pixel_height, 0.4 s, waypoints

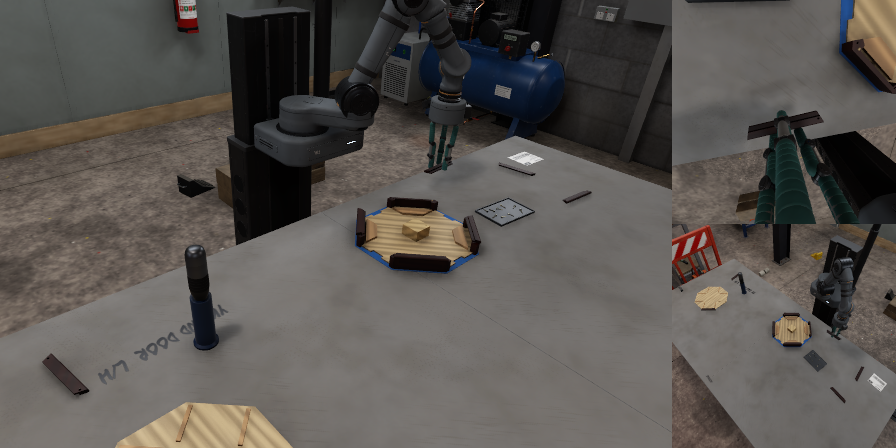R 338 639 1429, -1 100 0, -27 -1 -96, 32. Base. Camera 715, 2 52 85, 100 -4 0

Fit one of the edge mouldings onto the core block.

R437162077500500499491 B500418500
